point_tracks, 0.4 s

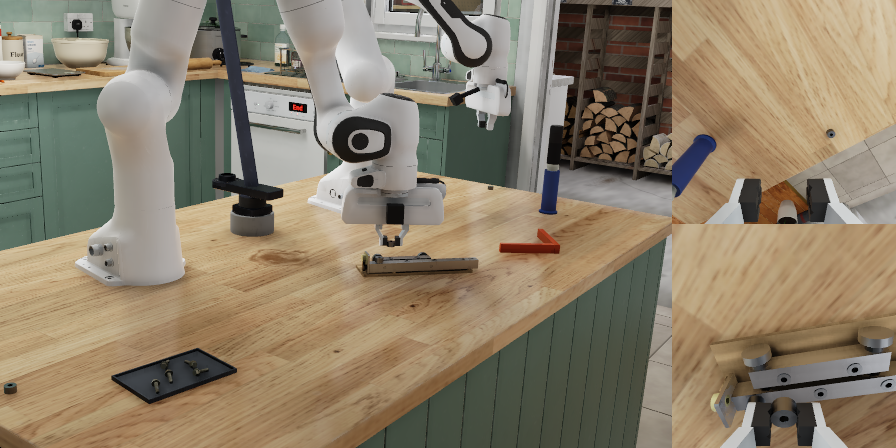R 109 30 1658, -3 96 27, 100 1 6, 16. L 405 -270 2259, -5 97 25, -29 -25 92, 30. Camera 1295, 3 -96 -27
0: (392.9, 179.3, 1.626)
1: (381.0, 238.2, 1.657)
2: (399.0, 238.4, 1.659)
10: (488.8, 78.3, 2.229)
11: (480.6, 121.8, 2.282)
12: (488.9, 124.5, 2.236)

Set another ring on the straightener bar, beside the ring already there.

0: (393.1, 179.3, 1.626)
1: (382.1, 238.2, 1.657)
2: (398.1, 238.4, 1.659)
10: (492.5, 101.2, 2.300)
11: (482.3, 142.8, 2.351)
12: (494.9, 145.8, 2.312)
